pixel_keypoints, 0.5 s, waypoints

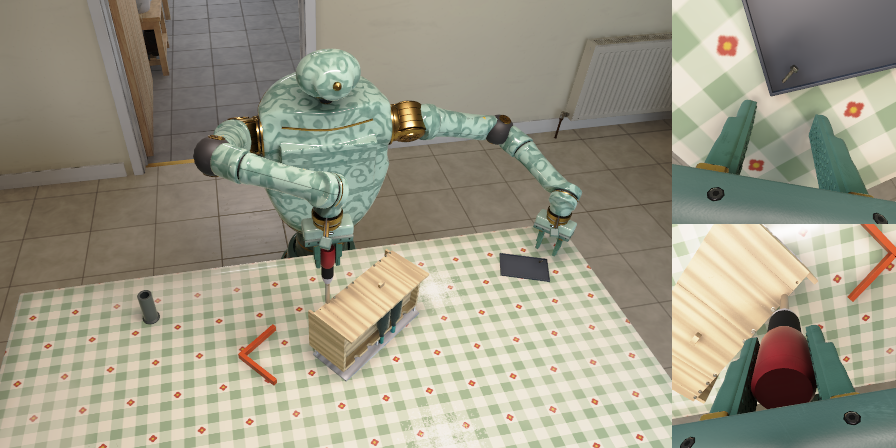R -20 87 1379, -1 76 65, -98 12 -15, 36. L 662 75 1838, -2 75 66, -80 -41 44, 44. Base. Camera 1318, 1 -74 -67

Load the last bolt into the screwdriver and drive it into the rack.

R490499502494556500486558504 L718491500 B500500500
